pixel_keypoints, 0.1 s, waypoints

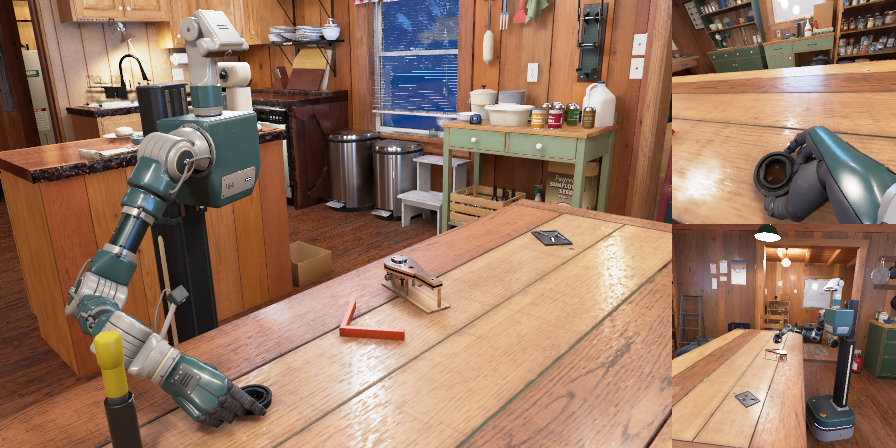R -147 291 903, 55 52 65, 67 20 -72, 40, tips 15 8 124, 15 83 125, 7 43 71, -10 40 63, -21 39 57. Base. Camera 558, -4 -95 -30

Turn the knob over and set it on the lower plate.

R361719501403751494418769506t501514499i501486499m500500495r500500496l500501497 B501500500
